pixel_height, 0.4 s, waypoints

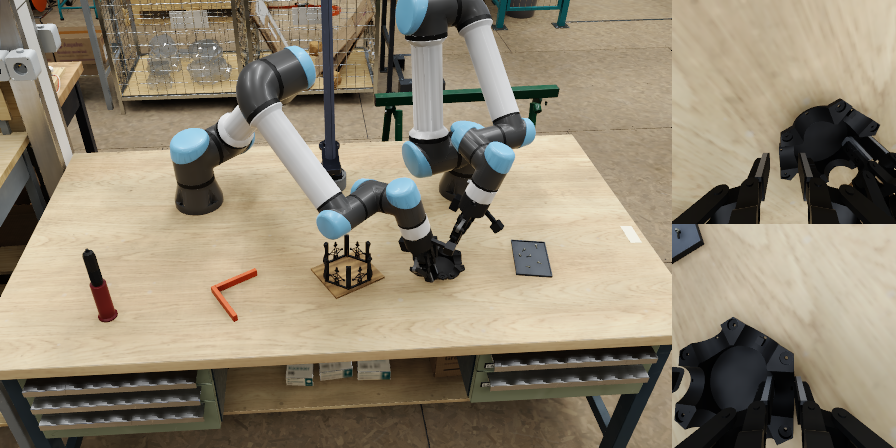R 241 1136 1265, 32 95 3, -47 18 -86, 22. L 319 1104 1361, -31 95 -2, -47 -17 -87, 31. Camera 1168, -1 61 79, 100 1 0

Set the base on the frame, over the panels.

R429270033501500500491 L448247032500502498500
